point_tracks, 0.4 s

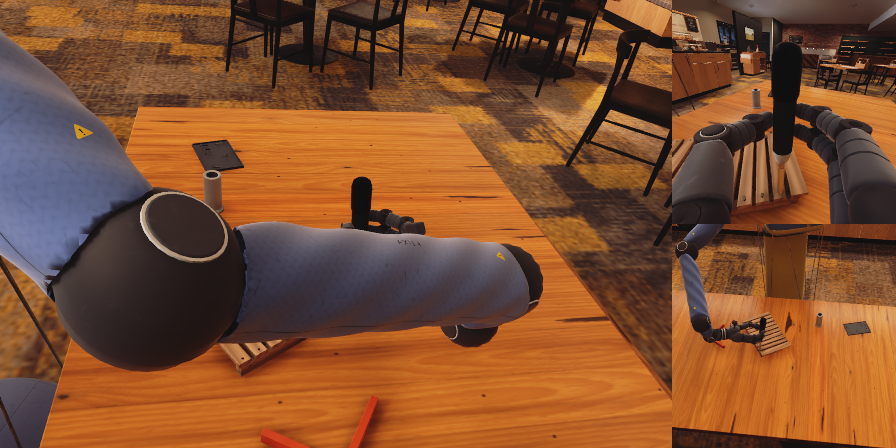R 44 7 907, -50 -44 74, 86 -22 45, 23, tips 0 -23 176, 15 22 178, -15 22 178. Base. Camera 708, 10 -81 -58
0: (403.5, 262.8, 0.818)
1: (350.2, 230.3, 0.897)
2: (371.7, 224.6, 0.917)
3: (0.000, -0.023, 0.176)
4: (0.015, 0.022, 0.178)
5: (-0.015, 0.022, 0.178)
base: (0.000, 0.000, 0.000)

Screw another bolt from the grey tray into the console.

0: (395.4, 245.7, 0.825)
1: (347.3, 224.2, 0.917)
2: (361.4, 220.6, 0.929)
3: (0.000, -0.002, 0.168)
4: (0.015, 0.004, 0.171)
5: (-0.015, 0.005, 0.172)
